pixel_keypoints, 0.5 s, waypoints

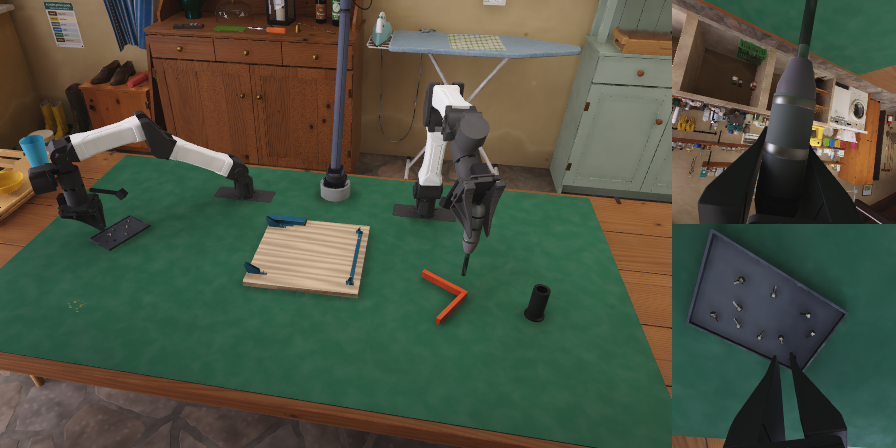R -689 5 1505, 0 82 58, 13 57 -81, 14. L 296 17 1064, 14 90 -40, 99 -9 13, 35. Camera 916, 0 -82 -58

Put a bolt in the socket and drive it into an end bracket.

R256450500 L558411528567484524546483533
